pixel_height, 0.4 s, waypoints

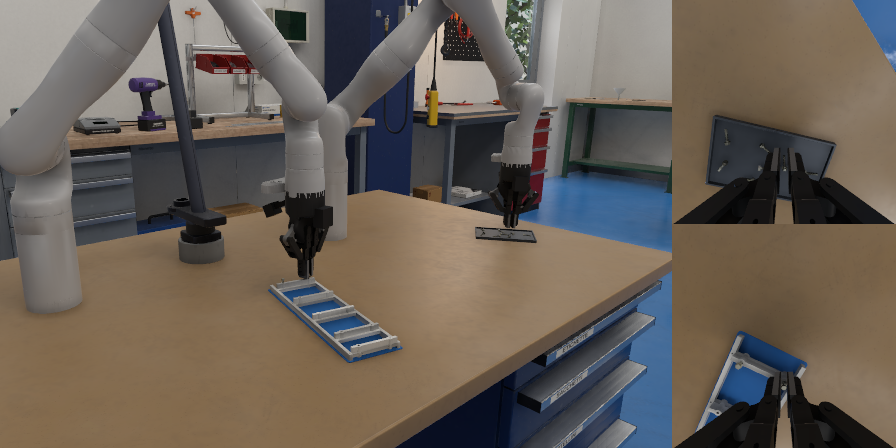R -56 360 1024, 0 100 -1, 56 0 83, 6. L 461 366 1417, 0 100 0, 100 0 3, 8. Camera 408, 0 26 96, 100 -1 0

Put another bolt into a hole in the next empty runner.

R306264046500556500494 L510217042500500500501
